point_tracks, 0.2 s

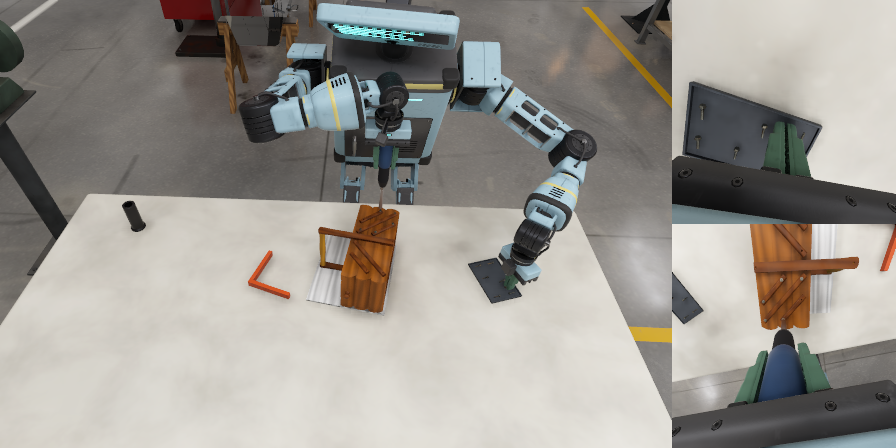R 128 -160 1173, 0 70 72, -100 -3 4, 34. L 505 176 1292, 0 70 71, 37 66 -65, 2. Base. Camera 1823, 0 -70 -71
0: (387.3, 123.6, 1.087)
1: (393.8, 162.8, 1.172)
2: (373.3, 162.3, 1.173)
10: (520.8, 256.8, 1.206)
11: (510.9, 286.2, 1.285)
12: (506.2, 280.6, 1.299)
base: (0.000, 0.000, 0.000)

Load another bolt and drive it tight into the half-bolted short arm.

0: (387.3, 123.2, 1.086)
1: (387.5, 162.3, 1.172)
2: (379.7, 162.1, 1.172)
10: (521.5, 255.2, 1.202)
11: (511.3, 284.6, 1.281)
12: (507.0, 279.4, 1.294)
